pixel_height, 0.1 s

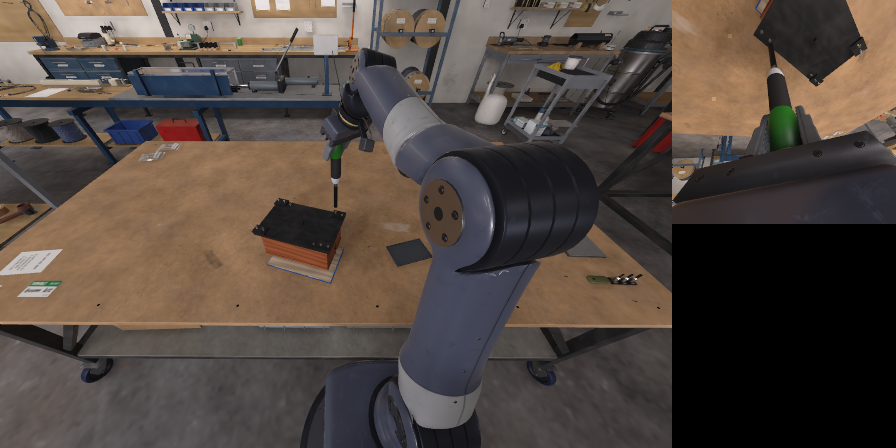R -6 294 558, -32 87 37, -77 -1 -64, 35. Base. Head 0 45. Camera 698, 0 71 70, 100 0 0

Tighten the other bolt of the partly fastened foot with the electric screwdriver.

R333152404500500500465 B500500500
